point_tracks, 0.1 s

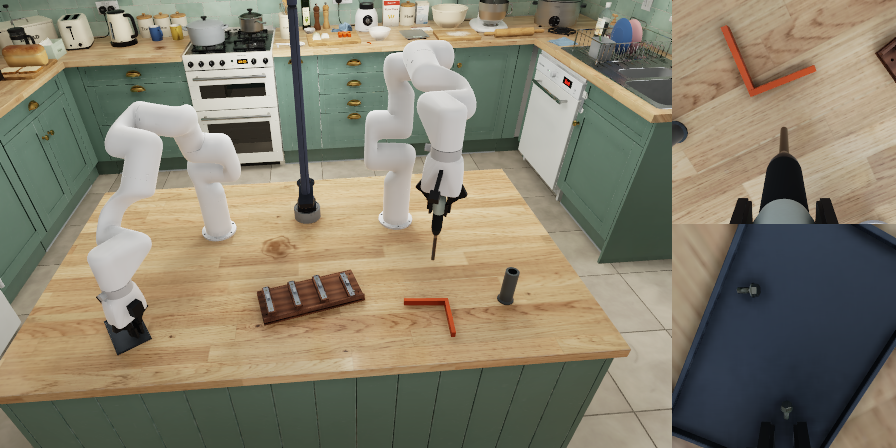R -566 294 1292, 4 81 58, 48 -53 70, 10. L 277 -50 1230, 3 80 59, -92 -21 33, 34. Camera 1028, -3 -80 -60
0: (121.0, 296.8, 1.222)
1: (130.1, 330.9, 1.282)
2: (138.4, 323.6, 1.303)
10: (443.2, 164.9, 1.159)
11: (428.3, 202.3, 1.239)
12: (448.4, 206.2, 1.221)

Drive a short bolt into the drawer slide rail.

0: (121.9, 298.4, 1.226)
1: (130.9, 332.1, 1.287)
2: (139.3, 324.9, 1.307)
10: (443.2, 164.5, 1.158)
11: (434.5, 203.2, 1.233)
12: (442.0, 204.6, 1.226)
